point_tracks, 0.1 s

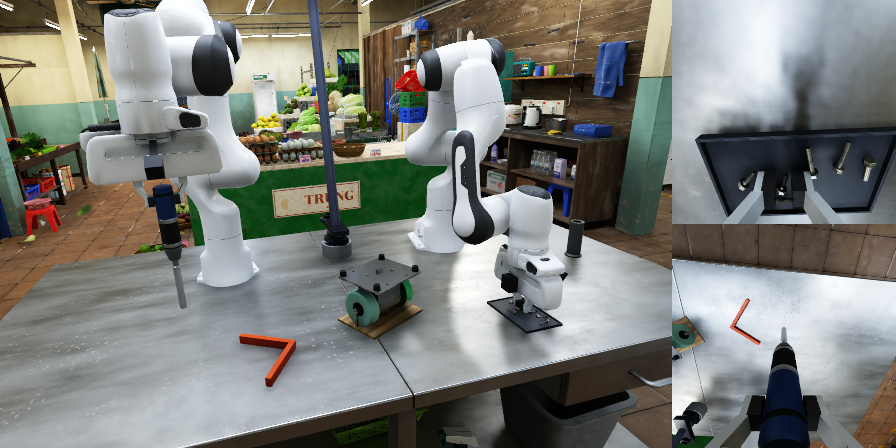R -287 -44 708, 5 95 31, -94 15 -31, 31. L 451 194 1025, 4 95 30, 23 29 -93, 12. Camera 541, -5 -95 -31
0: (150.2, 123.4, 0.671)
1: (179.3, 194.9, 0.716)
2: (146.6, 198.8, 0.700)
10: (526.0, 257.3, 0.989)
11: (525.8, 306.4, 1.010)
12: (517.3, 300.3, 1.040)

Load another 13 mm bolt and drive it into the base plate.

0: (150.2, 122.7, 0.671)
1: (169.5, 195.5, 0.711)
2: (156.8, 197.0, 0.705)
10: (526.1, 257.6, 0.989)
11: (524.2, 305.6, 1.016)
12: (518.9, 301.7, 1.035)
